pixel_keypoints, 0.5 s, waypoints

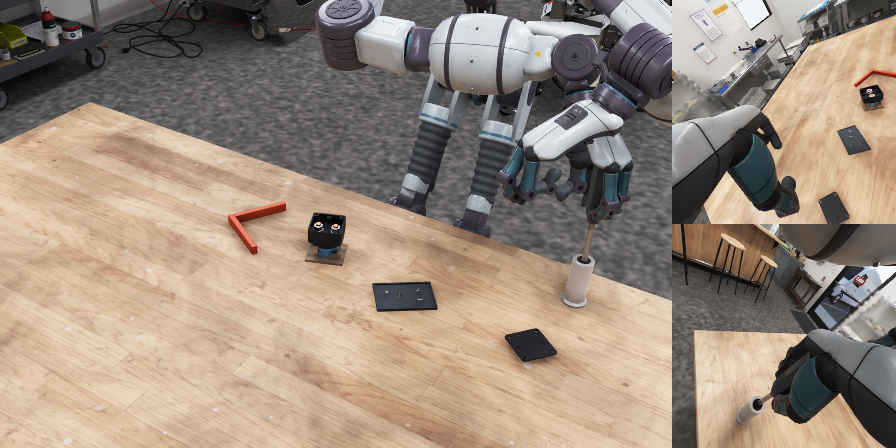R 457 -34 1364, -3 85 52, 23 51 -83, 25, tips 22 33 153, 35 79 155, 10 77 155. L 313 -36 1186, -3 83 56, 95 -16 28, 32, tips 24 -21 140, 24 -92 137, 9 -54 93. Base. Camera 1699, 3 -83 -56

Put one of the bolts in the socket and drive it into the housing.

R719343513703429509709441518t504533489i496483494m499485494 L716360502710461499692466504t501487493i501514498m500500500 B500500500
